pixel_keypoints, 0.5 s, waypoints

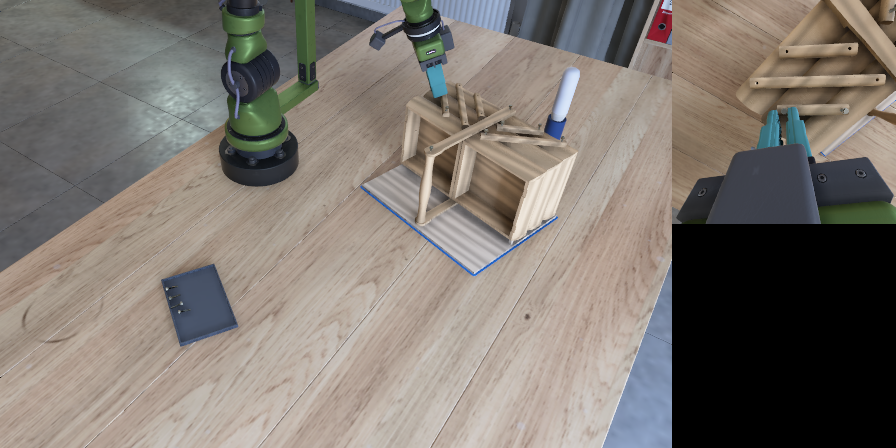R 202 -271 1129, 33 66 68, 8 70 -71, 11. Camera 1533, 1 -72 -69

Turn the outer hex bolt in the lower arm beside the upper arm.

R615203495605283500610298494
